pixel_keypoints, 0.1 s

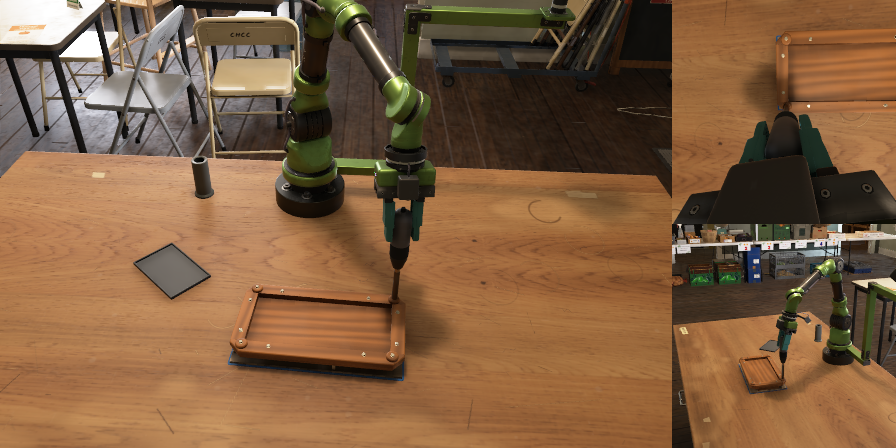R 114 14 996, 0 91 42, -100 3 -6, 35. Camera 830, 1 -79 -61

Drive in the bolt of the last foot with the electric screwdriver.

R567416502577512503552513503
